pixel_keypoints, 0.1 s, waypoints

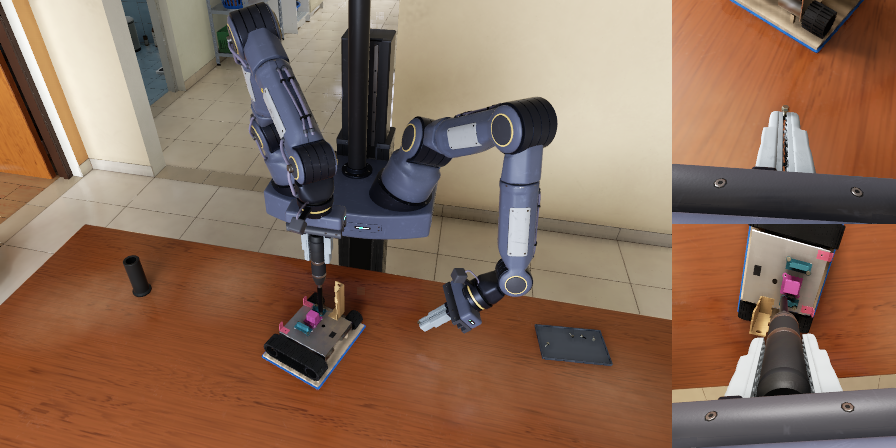R -37 64 1002, 2 78 63, -97 -14 20, 32. L 203 226 1091, -74 53 41, -1 -62 78, 2. Base. Camera 915, -1 -78 -62

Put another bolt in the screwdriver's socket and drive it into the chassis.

R479468491486539495477537489 L633610500587642498589651503 B500500500
